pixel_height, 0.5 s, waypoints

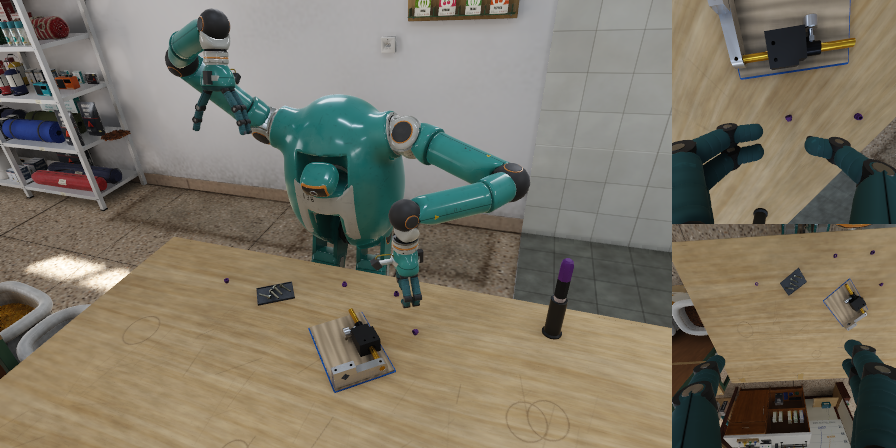R -322 364 1085, -10 96 -24, 92 0 -38, 126, tips 0 -75 146, 12 74 147, -12 74 147. L 108 754 849, 0 100 0, -14 0 99, 39, tips 0 29 130, 12 -28 131, -12 -27 131. Base. Camera 906, -5 53 85, 100 9 0

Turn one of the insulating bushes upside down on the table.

R220126542 L410313080500501500490t500494500i500505500m500506500 B500500500
